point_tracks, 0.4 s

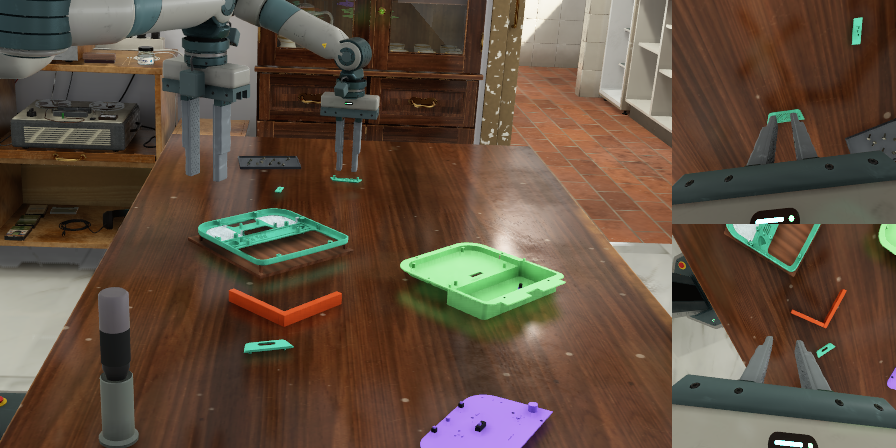R -200 -84 1485, -4 94 34, 88 19 -44, 40. L 26 -137 2242, -5 94 33, -99 -9 12, 24. Base. Camera 654, 4 -94 -33
0: (205.0, 92.0, 1.445)
1: (189.6, 165.4, 1.498)
2: (221.4, 171.9, 1.472)
10: (348.6, 113.8, 2.202)
11: (336.7, 163.5, 2.245)
12: (355.2, 165.1, 2.239)
base: (0.000, 0.000, 0.000)

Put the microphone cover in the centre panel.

0: (205.0, 91.9, 1.445)
1: (189.6, 165.3, 1.498)
2: (221.3, 171.8, 1.472)
10: (348.3, 114.6, 2.203)
11: (336.5, 164.3, 2.245)
12: (355.0, 165.8, 2.240)
